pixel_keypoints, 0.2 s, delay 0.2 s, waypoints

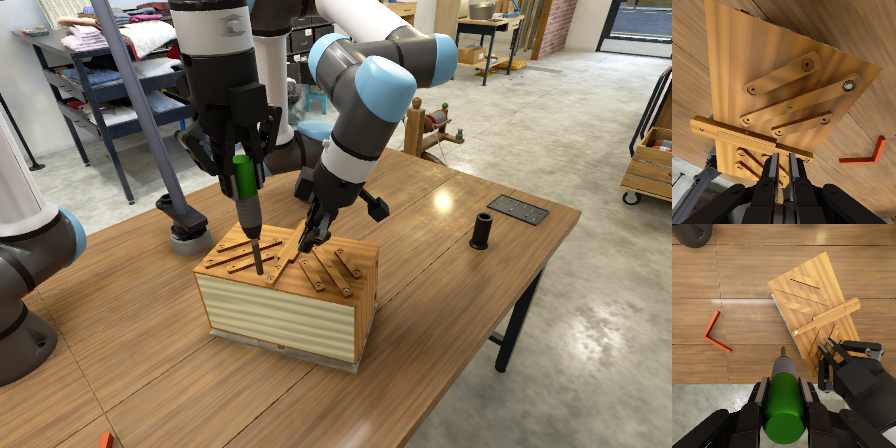R -119 -61 484, 3 82 58, 69 -43 58, 31. L -46 23 634, -39 70 59, 0 65 -76, 10. Camera 619, -3 -82 -57

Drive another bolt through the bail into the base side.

R407302603409441596433425580 L542412580511499572505481563
